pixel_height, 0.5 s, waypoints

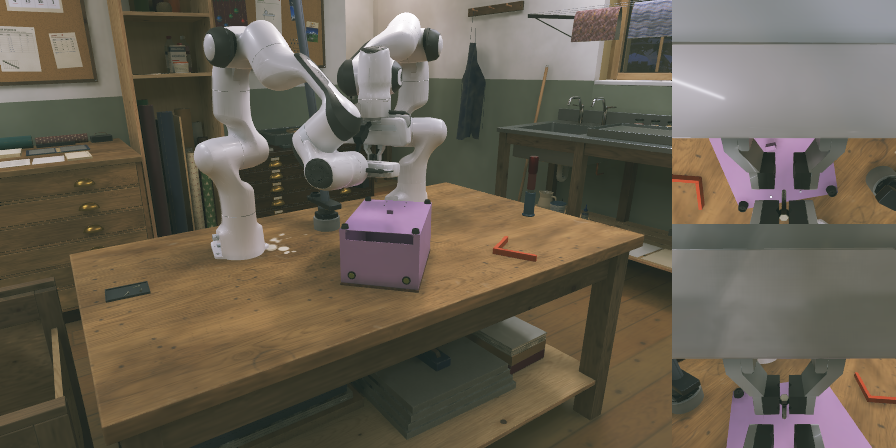R 89 270 1309, 48 13 87, 87 0 -49, 13. L 100 247 1327, 0 100 0, -87 0 49, 6. Camera 592, -1 32 95, 100 3 0

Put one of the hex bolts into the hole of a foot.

R329175314500500500496 L392161319496491501494
